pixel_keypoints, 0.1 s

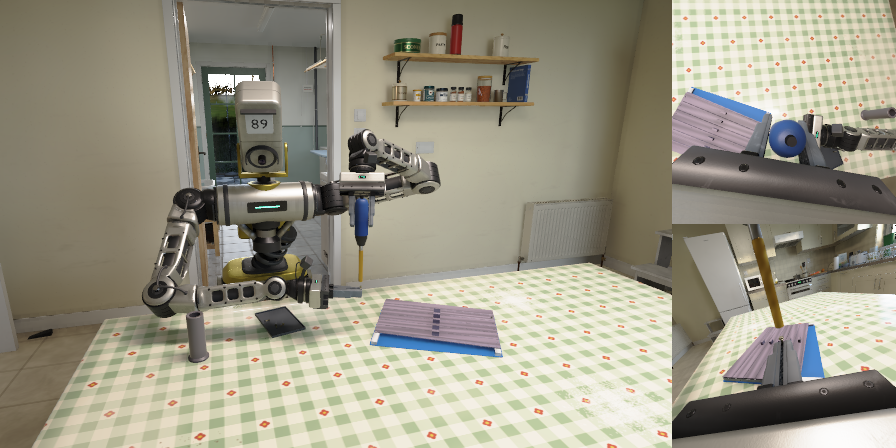R 55 176 1052, 100 5 1, 0 24 -97, 2. L 62 -6 994, -3 96 -27, -100 -2 7, 34. Base. Camera 554, 0 -97 -25

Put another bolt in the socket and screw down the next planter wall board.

R474597500520599496520602504 L525430503520498501529497504
